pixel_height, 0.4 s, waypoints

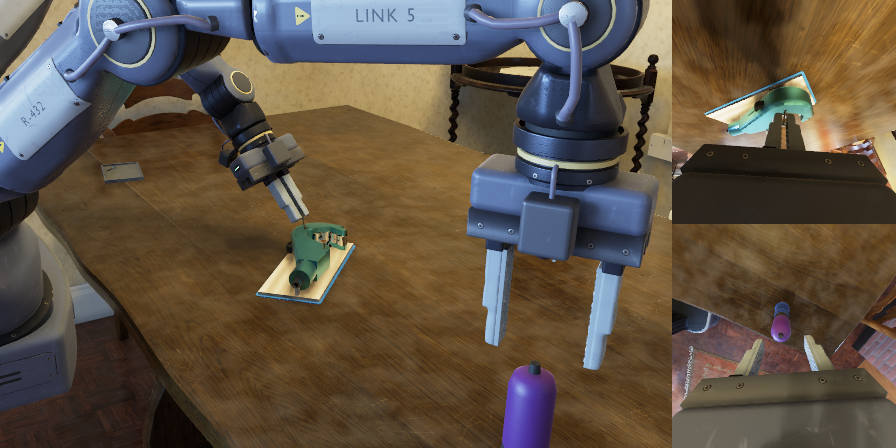R 149 271 470, 0 100 -1, 89 0 -46, 58. L -59 444 1160, 52 79 -33, 69 -16 70, 6. Base. Camera 511, 0 37 93, 100 -1 0

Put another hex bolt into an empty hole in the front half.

R544335239 L299212065485500515494
